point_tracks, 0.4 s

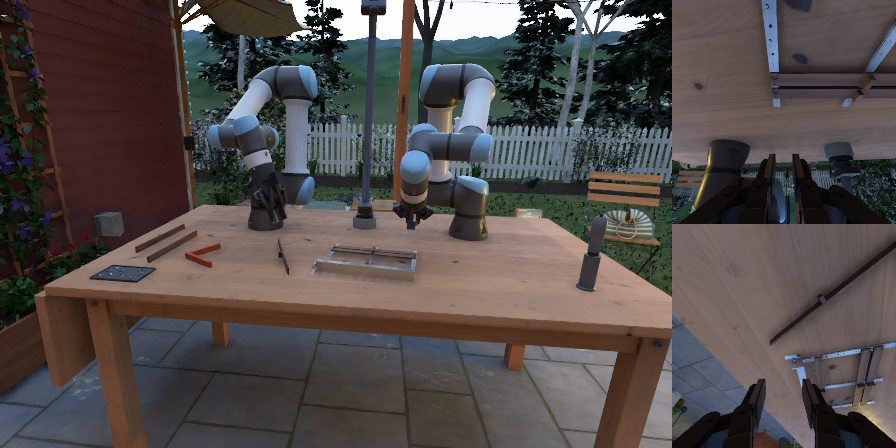R -176 -31 1135, 33 94 10, 47 -25 85, 40. L 251 -16 1227, 16 50 85, -97 -9 23, 18. Camera 470, 1 -96 -28
0: (263.0, 174.8, 1.124)
1: (270.7, 215.0, 1.110)
2: (282.6, 210.5, 1.161)
10: (412.8, 197.6, 1.125)
11: (406.1, 217.6, 1.232)
12: (417.9, 218.6, 1.223)

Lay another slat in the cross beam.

0: (252.9, 199.5, 1.176)
1: (273.8, 232.9, 1.184)
2: (275.3, 228.1, 1.232)
10: (445.3, 181.5, 1.122)
11: (435.9, 208.1, 1.217)
12: (448.0, 208.9, 1.208)
